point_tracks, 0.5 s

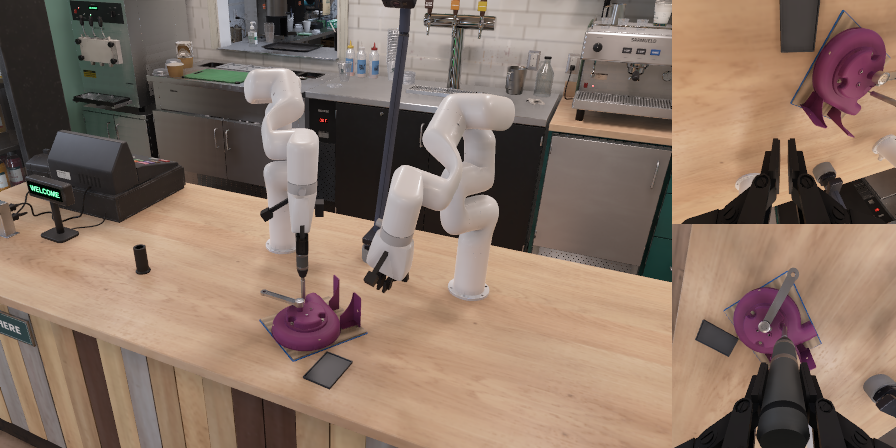R -89 49 1504, -2 90 43, -5 -43 90, 32. L 120 141 1394, -12 76 64, -83 -43 35, 8. Camera 962, 0 -90 -44
0: (301.3, 199.9, 1.453)
1: (301.4, 246.1, 1.481)
2: (301.5, 237.0, 1.528)
10: (392.6, 244.5, 1.317)
11: (378.8, 277.7, 1.399)
12: (388.6, 283.0, 1.389)

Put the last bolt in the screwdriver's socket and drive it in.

0: (301.4, 199.4, 1.452)
1: (301.5, 242.9, 1.495)
2: (301.5, 239.3, 1.513)
10: (393.6, 232.3, 1.334)
11: (385.7, 274.2, 1.394)
12: (396.3, 277.6, 1.380)
